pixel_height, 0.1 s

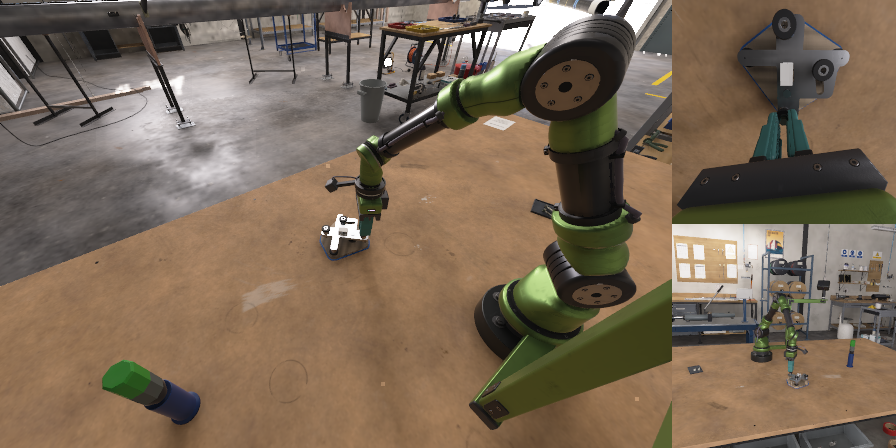R 77 481 471, 0 100 1, -4 -1 100, 14. Camera 550, 0 70 71, 100 0 0

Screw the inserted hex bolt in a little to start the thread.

R363227069499499500496
